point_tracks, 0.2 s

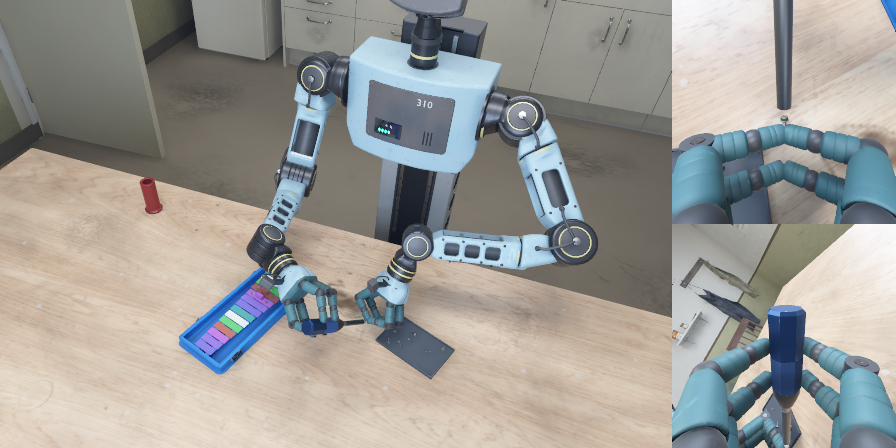R -25 195 1051, 57 69 -44, -59 72 36, 22, tips 19 -17 129, 19 20 131, -19 21 131, -19 -17 129. L 77 225 1190, -43 85 31, -63 -53 56, 0, tips 18 5 108, 19 -4 108, -19 -5 109, -19 5 108. Base. Camera 987, 3 -74 -67
0: (289.7, 277.3, 1.105)
1: (328.3, 314.9, 1.044)
2: (316.1, 328.6, 1.059)
3: (0.019, -0.017, 0.129)
4: (0.019, 0.020, 0.131)
5: (-0.019, 0.021, 0.131)
6: (-0.019, -0.017, 0.129)
10: (394.4, 279.8, 1.154)
11: (366.3, 320.6, 1.196)
12: (372.3, 326.3, 1.185)
13: (0.018, 0.005, 0.108)
14: (0.019, -0.004, 0.108)
15: (-0.019, -0.005, 0.109)
16: (-0.019, 0.005, 0.108)
base: (0.000, 0.000, 0.000)

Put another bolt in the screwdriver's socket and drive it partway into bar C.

0: (289.7, 277.1, 1.105)
1: (326.1, 317.1, 1.046)
2: (318.3, 326.0, 1.056)
3: (0.019, 0.005, 0.118)
4: (0.019, -0.018, 0.108)
5: (-0.019, -0.017, 0.108)
6: (-0.019, 0.017, 0.109)
10: (393.3, 279.5, 1.150)
11: (365.4, 320.7, 1.192)
12: (371.4, 326.4, 1.180)
13: (0.018, 0.001, 0.105)
14: (0.019, 0.002, 0.103)
15: (-0.019, 0.002, 0.103)
16: (-0.019, -0.002, 0.102)
